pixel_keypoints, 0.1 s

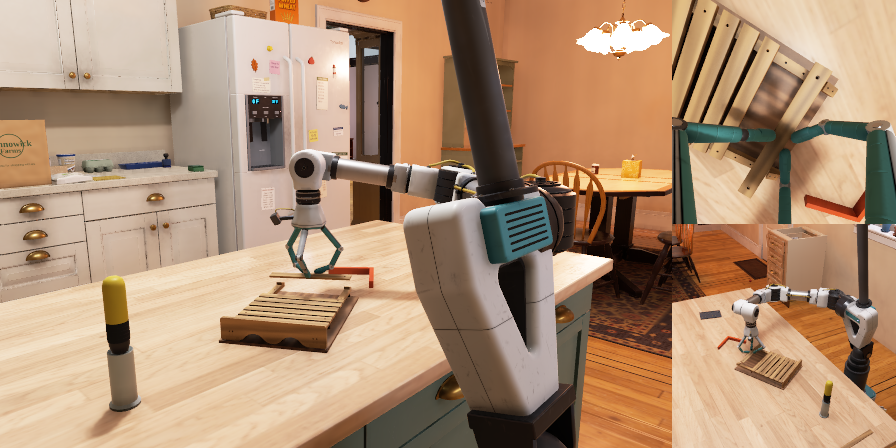R -63 148 1288, 2 98 20, 24 -20 95, 21, tips 0 -19 167, 13 9 166, -13 9 166. Base. Camera 446, -1 -98 -20

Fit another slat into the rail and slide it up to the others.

R473525503472598509475593498t500504498i499498499m501498499 B500500500
